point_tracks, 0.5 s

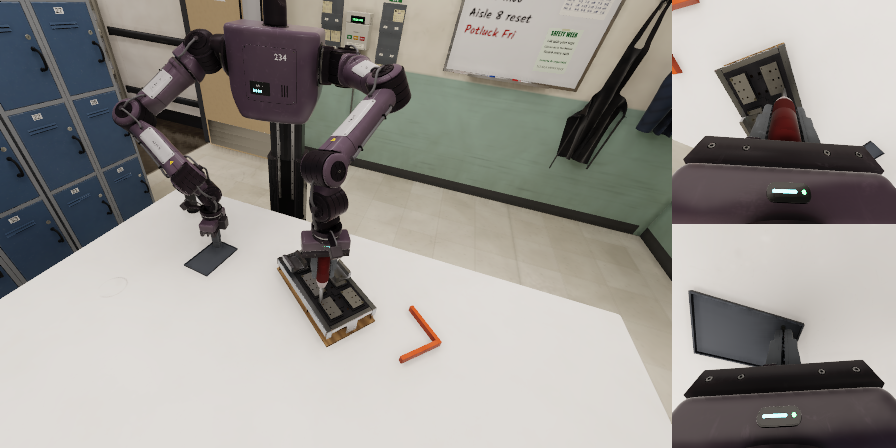R -415 67 1066, -9 79 61, 6 -61 79, 2. L -33 122 772, -8 80 60, -98 3 -18, 33. Base. Camera 753, 9 -79 -61
0: (211.1, 214.5, 0.993)
1: (215.2, 244.1, 1.058)
2: (217.5, 240.1, 1.075)
10: (324.9, 234.5, 0.700)
11: (311.4, 271.8, 0.767)
12: (332.2, 270.6, 0.776)
base: (0.000, 0.000, 0.000)

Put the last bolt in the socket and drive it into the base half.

0: (210.0, 208.8, 0.979)
1: (215.1, 239.5, 1.042)
2: (217.0, 235.8, 1.058)
10: (325.2, 232.7, 0.694)
11: (313.6, 270.1, 0.763)
12: (330.6, 269.1, 0.771)
